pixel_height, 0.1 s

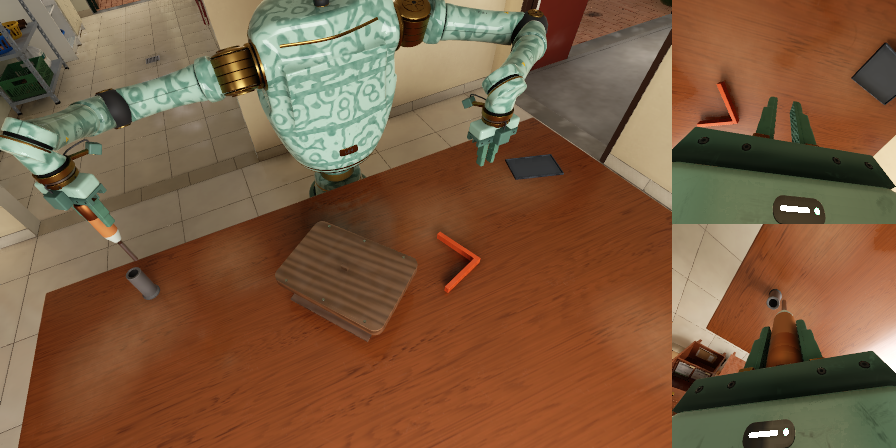R -582 535 531, 0 100 0, 97 0 -25, 34. L 325 661 765, 0 100 0, 93 0 37, 20. Base. Camera 840, -9 75 65, 99 11 0

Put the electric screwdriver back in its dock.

R085219307500505501490 L485158180 B500500500
